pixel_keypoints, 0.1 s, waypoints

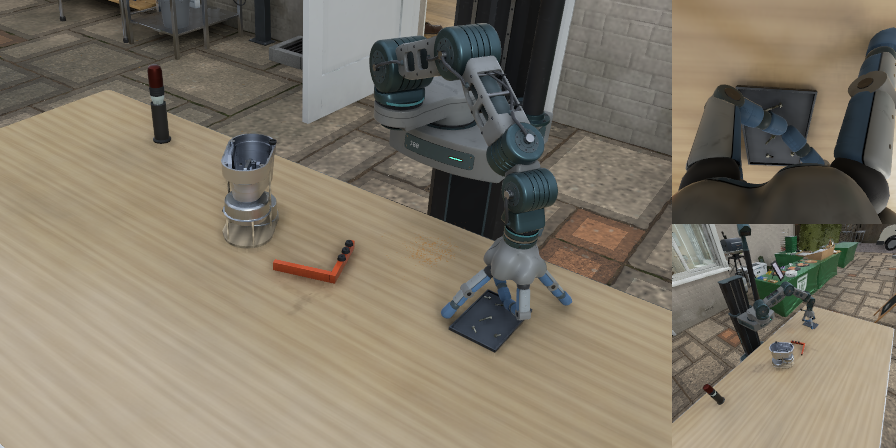R 319 162 1384, -3 84 54, 18 54 -82, 0, tips 0 -8 128, 120 0 142, 0 9 128, -115 0 145. Base. Camera 888, 3 -84 -54

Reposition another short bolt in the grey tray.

R675543498664616498667627498t500501499i500500500m500499499r500500500
